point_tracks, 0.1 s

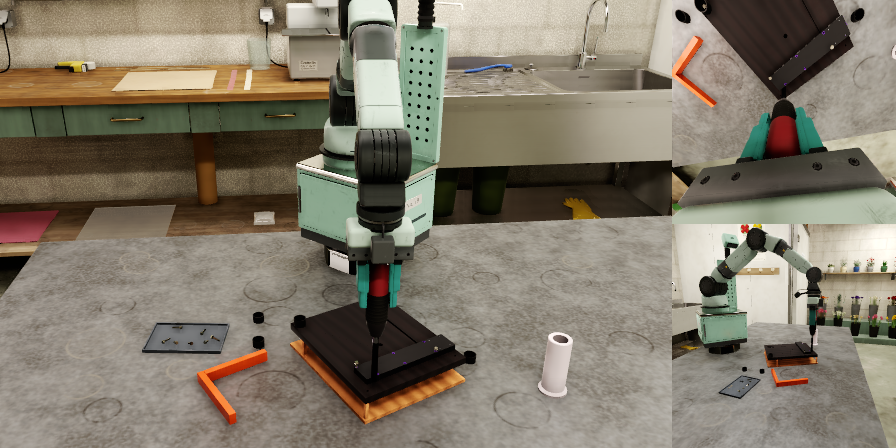R 63 111 985, -1 92 40, 100 -2 6, 34. Camera 712, 0 -92 -40
0: (379.0, 223.2, 0.938)
1: (358.7, 296.1, 0.983)
2: (393.9, 295.4, 0.986)

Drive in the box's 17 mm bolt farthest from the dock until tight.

0: (380.1, 220.5, 0.934)
1: (362.9, 293.8, 0.980)
2: (391.7, 293.2, 0.982)
